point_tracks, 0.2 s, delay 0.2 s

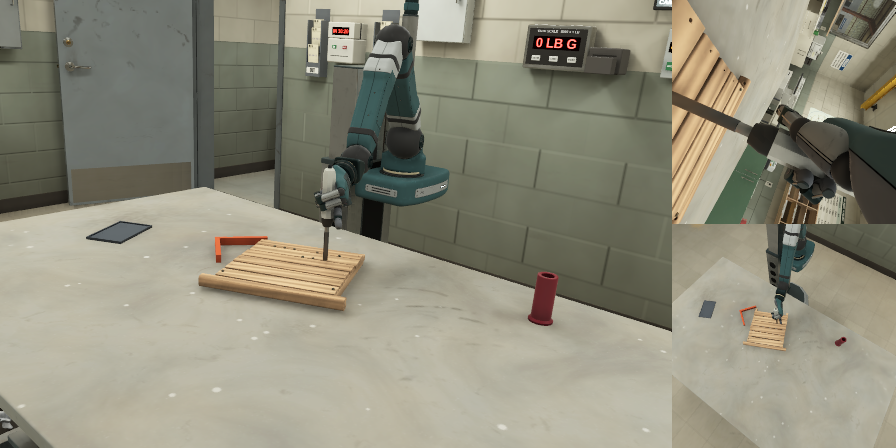R -66 -34 1279, -84 42 -35, 46 19 -87, 0, tips 65 96 79, 21 32 68, 4 34 61. Base. Camera 501, 6 -95 -29
0: (350.5, 185.3, 1.321)
1: (302.9, 206.7, 1.287)
2: (306.7, 208.2, 1.270)
3: (0.065, 0.096, 0.079)
4: (0.021, 0.032, 0.068)
5: (0.004, 0.034, 0.061)
base: (0.000, 0.000, 0.000)

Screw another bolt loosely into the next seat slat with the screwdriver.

0: (350.9, 185.5, 1.321)
1: (303.3, 207.0, 1.288)
2: (307.1, 208.5, 1.270)
3: (0.064, 0.095, 0.079)
4: (0.022, 0.034, 0.063)
5: (0.005, 0.038, 0.054)
